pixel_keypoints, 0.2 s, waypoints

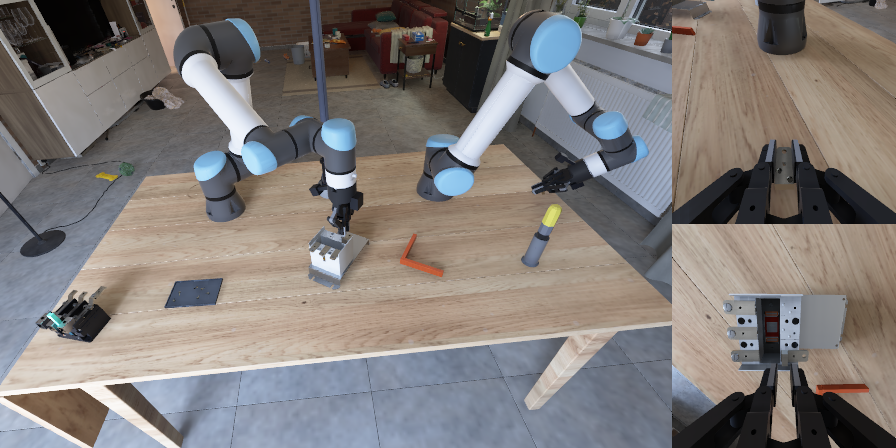R 22 5 901, 6 76 65, 50 -58 64, 14. L 746 -134 1173, -70 38 60, 28 -63 72, 17. Camera 760, -6 -76 -65

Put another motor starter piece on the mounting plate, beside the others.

R504448499503508496511494502 L739420496702441491702446501
